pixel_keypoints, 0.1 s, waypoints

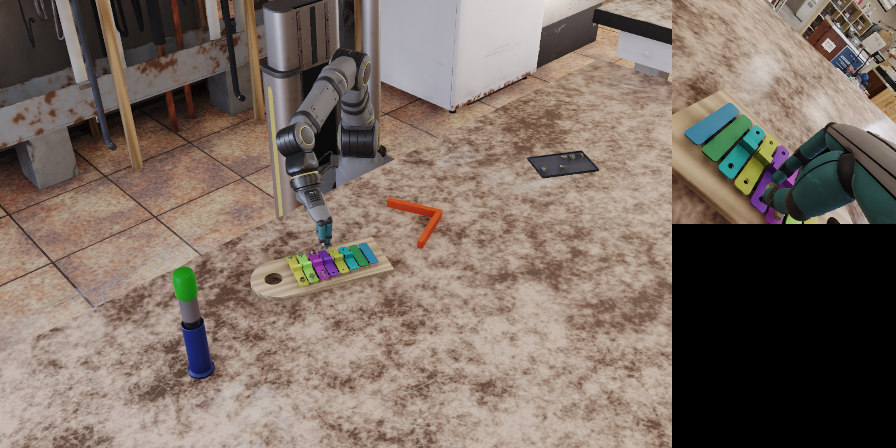R -24 35 1538, 8 82 57, 30 53 -79, 0, tips 12 31 104, 13 49 105, 6 37 60. Base. Camera 967, -3 -82 -58

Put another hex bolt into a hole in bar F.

R482453502486521502489529502t500501500i501498500m500500501 B500501500
